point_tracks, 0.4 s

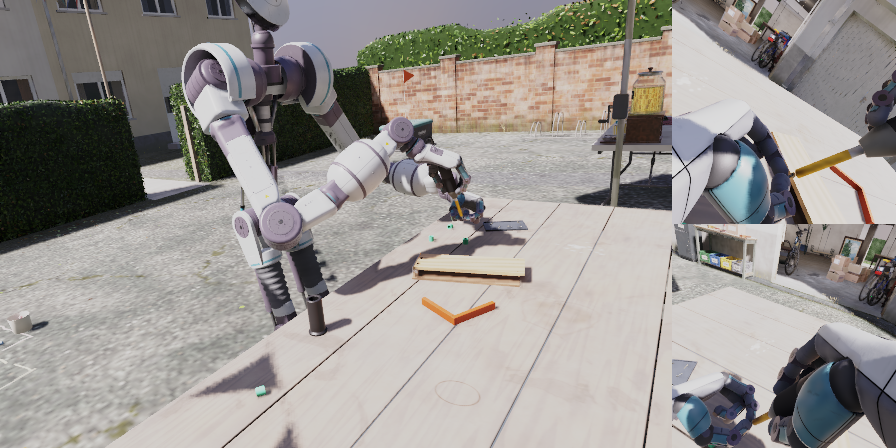R 363 -115 1392, 33 77 55, 87 -2 -50, 25, tips 21 35 153, 33 80 154, 9 82 153. L 419 -9 1457, -43 65 -63, -86 -8 51, 0, tips 25 -51 133, 28 -66 135, 8 -55 83. Base. Camera 1352, -11 -95 -31
0: (442.5, 154.1, 1.326)
1: (443.0, 187.0, 1.403)
2: (457.4, 186.1, 1.380)
3: (0.021, 0.035, 0.153)
4: (0.033, 0.080, 0.154)
5: (0.009, 0.082, 0.153)
10: (470.7, 198.1, 1.532)
11: (458.9, 220.0, 1.462)
12: (465.0, 220.5, 1.452)
13: (0.025, -0.051, 0.133)
14: (0.028, -0.066, 0.135)
15: (0.008, -0.055, 0.083)
base: (0.000, 0.000, 0.000)

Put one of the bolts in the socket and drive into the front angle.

0: (442.6, 154.3, 1.328)
1: (445.4, 187.1, 1.401)
2: (455.1, 186.5, 1.385)
3: (0.024, 0.062, 0.144)
4: (0.031, 0.069, 0.150)
5: (0.008, 0.070, 0.149)
10: (470.7, 198.1, 1.532)
11: (458.8, 220.0, 1.462)
12: (465.0, 220.5, 1.452)
13: (0.025, -0.053, 0.132)
14: (0.029, -0.063, 0.133)
15: (0.008, -0.054, 0.084)
